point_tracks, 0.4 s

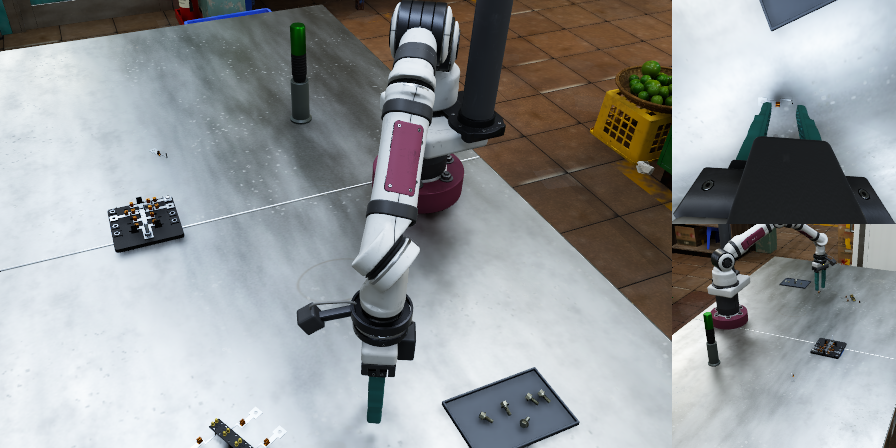R 49 224 826, -1 78 63, -7 63 -78, 33. Camera 728, 0 -77 -63
0: (378.6, 335.5, 0.750)
1: (374.4, 381.6, 0.846)
2: (373.2, 416.3, 0.805)

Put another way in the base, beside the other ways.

0: (377.0, 343.2, 0.761)
1: (373.8, 387.9, 0.857)
2: (372.7, 422.5, 0.816)
